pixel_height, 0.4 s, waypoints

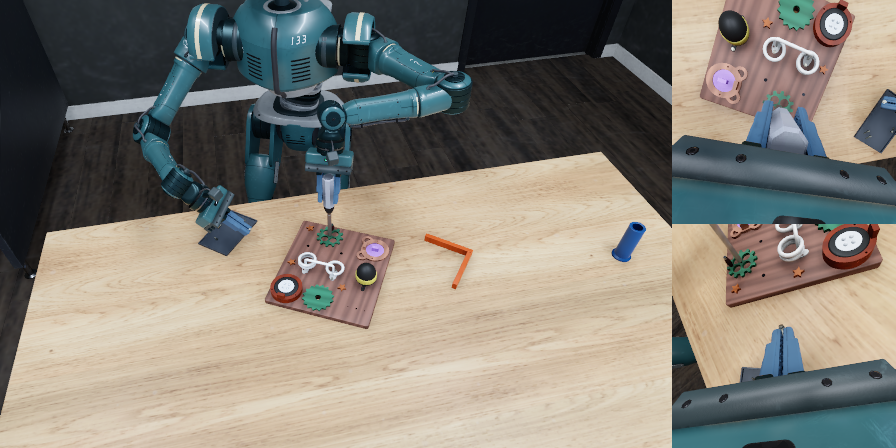R -245 973 933, 73 68 -11, -25 11 -96, 2. L -26 876 948, -5 94 -34, -99 0 15, 28. Base. Camera 1044, 0 72 70, 100 1 0

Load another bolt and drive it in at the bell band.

R263232091481494447498 L327198164500500500473 B500500500
